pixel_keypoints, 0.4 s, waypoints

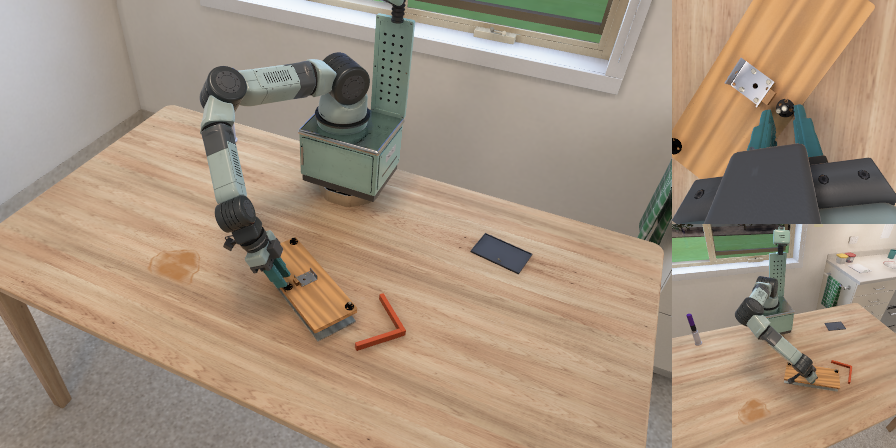R -137 137 1475, 43 72 55, -19 67 -72, 24. Camera 1160, 1 -75 -66

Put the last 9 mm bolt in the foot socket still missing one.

R450501492471550489461567491
